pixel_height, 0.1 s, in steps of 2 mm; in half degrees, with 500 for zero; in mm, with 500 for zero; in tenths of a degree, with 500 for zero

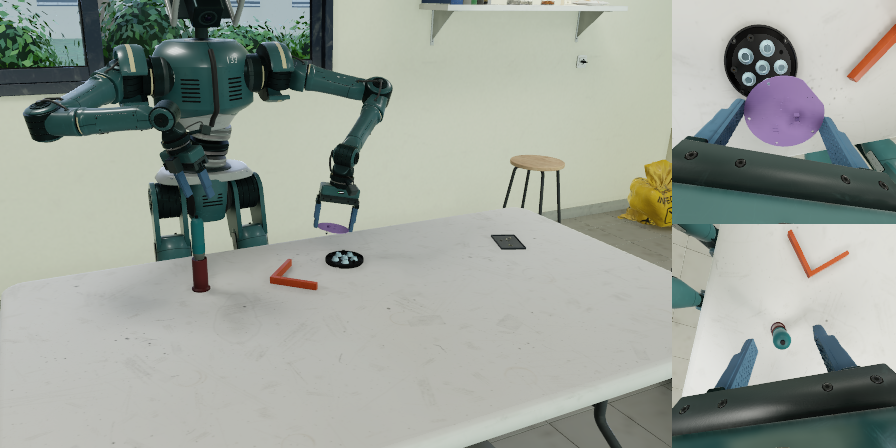R -338 469 1518, 29 95 16, 81 -15 -56, 70. L 1 632 1736, -15 99 -5, -98 -16 -13, 93. Base. Camera 1491, 0 34 94, 100 -1 0

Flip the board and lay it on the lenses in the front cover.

R196196506487481516500 L341230419505507486495
